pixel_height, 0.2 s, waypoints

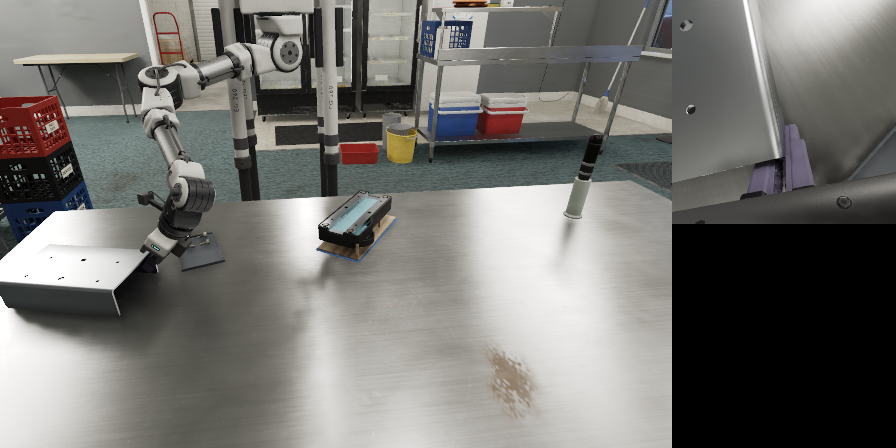R -411 497 744, -59 80 10, 16 -1 99, 5. Base. Camera 520, 0 47 88, 100 1 0

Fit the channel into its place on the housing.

R147261024500525500495 B500500500
